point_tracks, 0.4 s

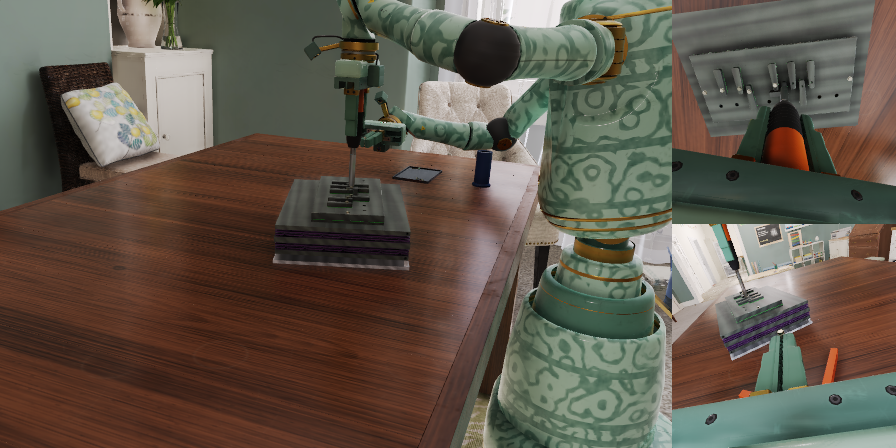R 73 -196 1485, -45 36 -82, -89 -17 41, 2. L 35 -176 1133, -4 95 30, 36 -27 89, 30. Base. Camera 391, 4 -95 -31
0: (384.6, 129.7, 1.583)
1: (369.6, 141.8, 1.480)
2: (361.4, 140.8, 1.489)
10: (357.4, 59.1, 1.096)
11: (358.5, 125.1, 1.155)
12: (349.3, 128.7, 1.111)
base: (0.000, 0.000, 0.000)

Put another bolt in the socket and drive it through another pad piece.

0: (384.8, 129.6, 1.583)
1: (369.5, 141.7, 1.480)
2: (361.9, 140.7, 1.488)
10: (361.8, 36.1, 1.126)
11: (359.7, 102.3, 1.172)
12: (356.2, 103.3, 1.154)
